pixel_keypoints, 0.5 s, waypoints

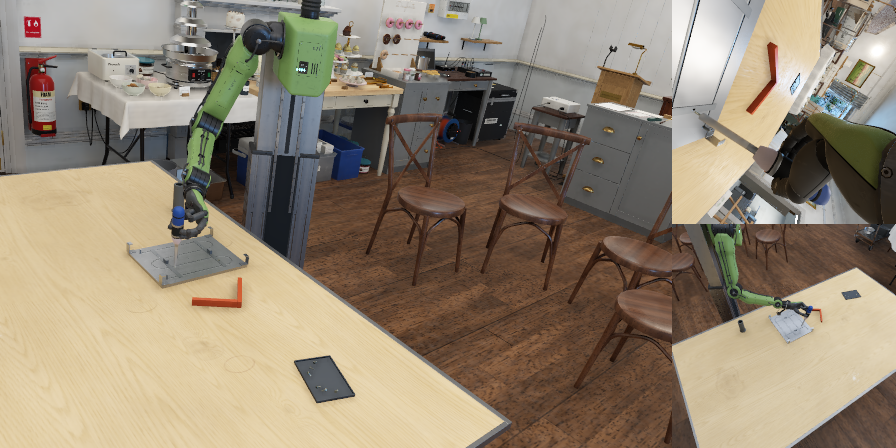R -437 15 1643, -51 46 -73, 84 46 -30, 25, tips 15 29 123, 23 69 125, 6 69 124, -11 43 56. Base. Camera 1657, 15 -90 -40

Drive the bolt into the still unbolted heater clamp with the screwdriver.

R370478500337502499346510501t501524492i499488497m500487495r500500500 B500500500
